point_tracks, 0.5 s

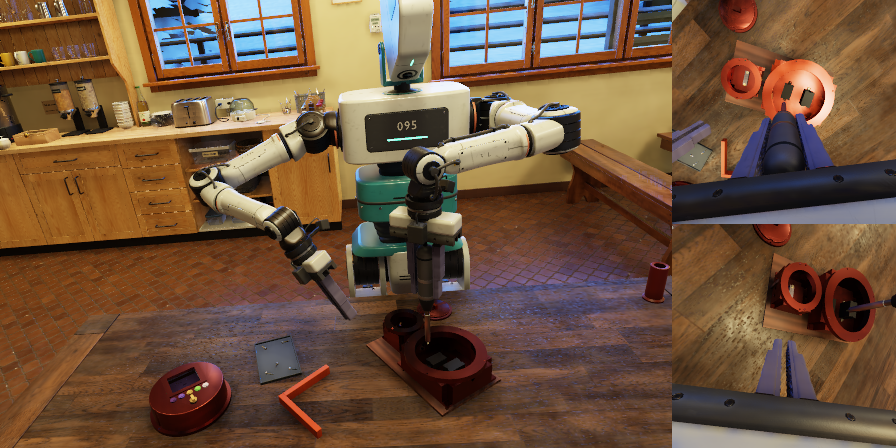R 29 205 1031, 58 79 19, 42 -9 -90, 7. L 184 131 908, 10 91 40, 83 14 -54, 36. Base. Camera 718, -10 -91 -40
0: (317.0, 271.6, 1.008)
1: (344.9, 311.3, 1.044)
2: (350.3, 312.4, 1.019)
10: (424.1, 234.3, 0.861)
11: (438.6, 290.7, 0.893)
12: (412.9, 284.6, 0.923)
base: (0.000, 0.000, 0.000)

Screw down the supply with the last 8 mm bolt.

0: (282.6, 291.9, 0.988)
1: (295.7, 335.4, 1.036)
2: (305.1, 336.8, 1.018)
10: (422.8, 256.9, 0.875)
11: (428.8, 309.6, 0.917)
12: (419.7, 307.2, 0.928)
